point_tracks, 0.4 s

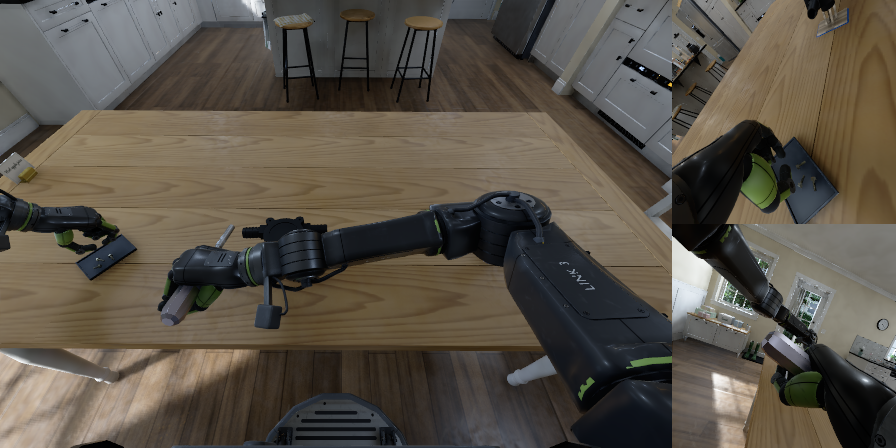R -250 131 432, -61 67 43, -79 -51 -34, 0, tips 35 65 102, 20 39 67, 6 39 67, -9 33 62, -22 32 59. L -570 55 661, -4 67 74, -74 48 -47, 3, tips 18 -34 106, 18 -60 108, 7 -44 74, -10 -40 66, -21 -39 60. Base. Head 0 50. Camera 586, 0 -64 -77
0: (208.9, 259.4, 0.381)
1: (183.8, 308.0, 0.435)
2: (171.4, 302.8, 0.429)
3: (0.035, 0.065, 0.102)
4: (0.020, 0.039, 0.067)
5: (0.006, 0.039, 0.067)
6: (-0.009, 0.033, 0.062)
7: (-0.022, 0.032, 0.059)
10: (66.6, 211.4, 0.572)
11: (95.5, 248.2, 0.656)
12: (106.1, 243.4, 0.666)
13: (0.018, -0.034, 0.106)
14: (0.018, -0.060, 0.108)
15: (0.007, -0.044, 0.074)
16: (-0.010, -0.040, 0.066)
17: (-0.021, -0.039, 0.060)
base: (0.000, 0.000, 0.000)
head: (0.000, 0.871)

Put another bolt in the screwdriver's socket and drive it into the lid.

0: (205.9, 280.3, 0.384)
1: (180.1, 322.7, 0.441)
2: (167.5, 318.4, 0.433)
3: (0.034, 0.069, 0.100)
4: (0.020, 0.044, 0.057)
5: (0.006, 0.045, 0.055)
6: (-0.011, 0.044, 0.054)
7: (-0.021, 0.040, 0.050)
10: (66.5, 211.4, 0.572)
11: (95.4, 248.3, 0.656)
12: (106.1, 243.4, 0.666)
13: (0.017, -0.034, 0.106)
14: (0.019, -0.060, 0.108)
16: (-0.010, -0.040, 0.065)
